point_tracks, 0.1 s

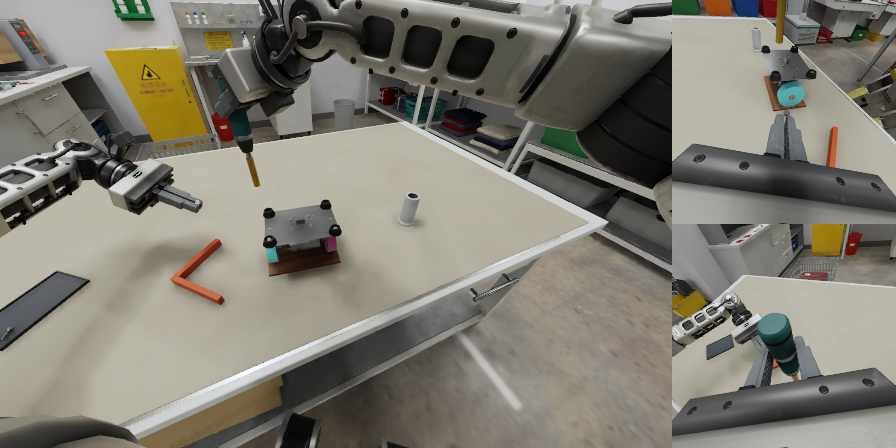R -165 -191 363, -73 6 68, 54 -56 63, 30. L -304 -41 481, 89 39 25, -13 72 -68, 3. Base. Head 13 42. Camera 425, 0 -75 -67
0: (273.1, 64.9, 0.281)
1: (219.9, 108.9, 0.347)
2: (245.6, 101.8, 0.378)
10: (131.2, 179.3, 0.451)
11: (190.3, 207.6, 0.473)
12: (196.2, 200.6, 0.489)
base: (0.000, 0.000, 0.000)
head: (0.224, 0.729)

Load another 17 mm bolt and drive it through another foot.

0: (273.4, 64.4, 0.280)
1: (222.5, 107.8, 0.349)
2: (243.4, 102.0, 0.375)
10: (161.2, 179.1, 0.473)
11: (215.1, 201.2, 0.478)
12: (220.0, 195.6, 0.492)
head: (0.222, 0.729)
